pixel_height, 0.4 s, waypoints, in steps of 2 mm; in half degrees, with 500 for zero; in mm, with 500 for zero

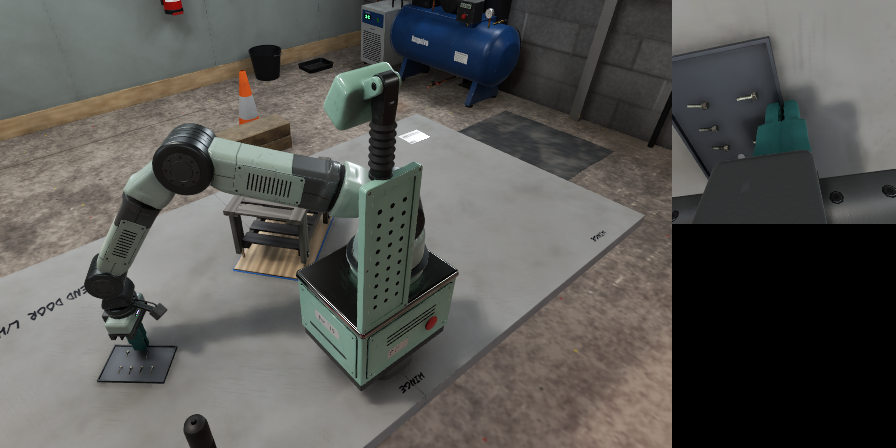R -469 869 677, 2 100 2, 4 -2 100, 3. Camera 1644, -1 61 79, 100 2 0

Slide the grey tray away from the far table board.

R133349388498499501498
